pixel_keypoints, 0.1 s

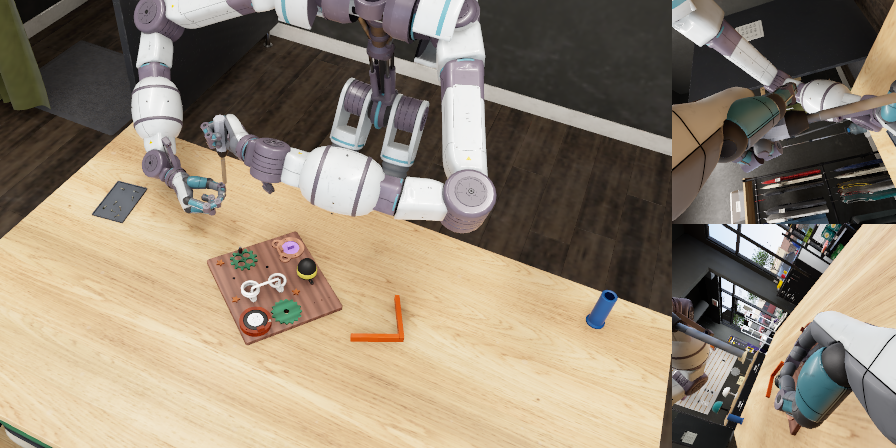R -296 -71 1794, 99 9 -11, -14 77 -63, 0, tips 25 50 133, 28 65 135, 9 55 84. L -347 -207 1629, -97 8 24, -8 82 -57, 0, tips 82 -119 97, 31 -41 81, 7 -45 73. Base. Camera 2149, 5 -69 -72

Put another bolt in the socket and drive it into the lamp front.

R350445507391455499388463500t500502499i500499499m500499501 L400372520355385520357376520t502501501i500497497m500496496 B500500500
